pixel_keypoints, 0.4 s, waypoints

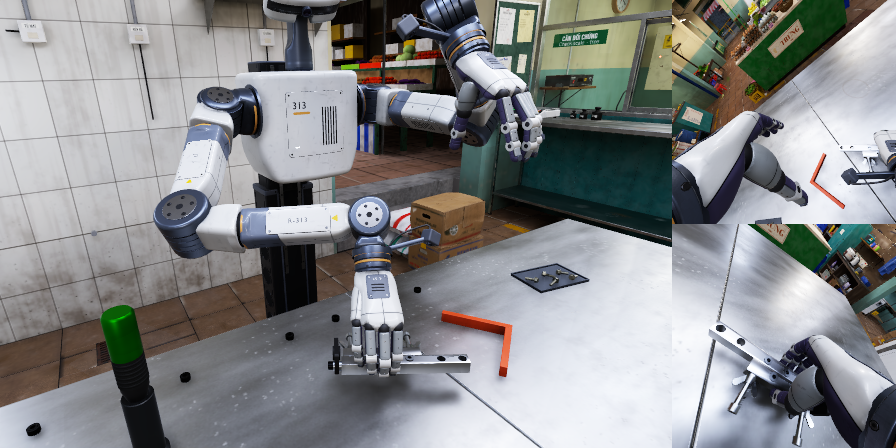R 80 213 639, 2 94 34, 4 34 -94, 34, tips 16 23 124, 21 72 125, 4 72 125, -12 72 121, -28 69 109. L 224 -115 601, 3 94 34, -51 -28 81, 96, tips 15 12 123, 21 -106 124, 4 -106 125, -13 -107 122, -28 -104 102. Camera 474, -2 -94 -35

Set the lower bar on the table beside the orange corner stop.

R561574561552659543567678575t502534487i499480495m500491497r500496499l500500500 L655255501
